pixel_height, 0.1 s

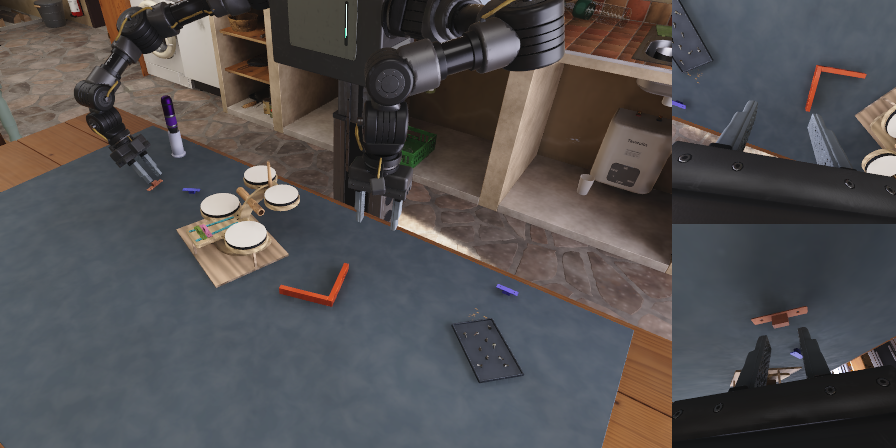R -565 787 1232, 57 79 -22, 37 0 93, 33. L 84 567 734, 0 100 0, -93 0 38, 60. Camera 823, 0 62 78, 100 0 0

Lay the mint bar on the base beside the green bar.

R151174040509500523502 L376218256
